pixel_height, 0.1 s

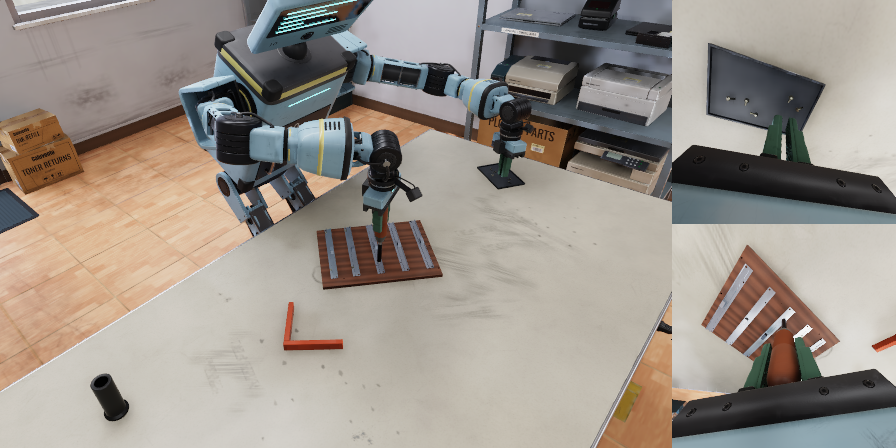R 72 685 946, -2 99 14, -47 11 -88, 31. L 503 814 1372, -4 100 -5, 32 -4 -95, 8. Base. Camera 851, -3 59 81, 100 5 0

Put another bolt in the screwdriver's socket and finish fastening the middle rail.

R380221168500500500469 L505172032504526496501 B500500500
